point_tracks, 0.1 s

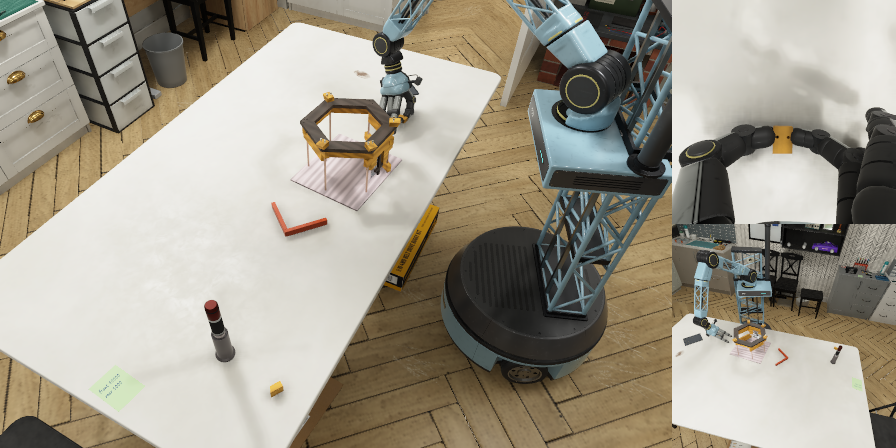R 244 -377 1913, 24 87 43, -62 48 -62, 16, tips 0 -23 157, 30 111 168, 0 17 160, -30 111 167. Base. Camera 1154, 0 -68 -73
0: (396.1, 86.6, 1.860)
1: (405.2, 117.2, 1.924)
2: (399.7, 120.8, 1.901)
3: (0.000, -0.023, 0.157)
4: (0.030, 0.111, 0.168)
5: (0.000, 0.017, 0.160)
6: (-0.030, 0.111, 0.167)
base: (0.000, 0.000, 0.000)

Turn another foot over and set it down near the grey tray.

0: (395.9, 87.0, 1.861)
1: (405.0, 117.6, 1.924)
2: (399.8, 121.2, 1.902)
6: (-0.030, 0.111, 0.168)
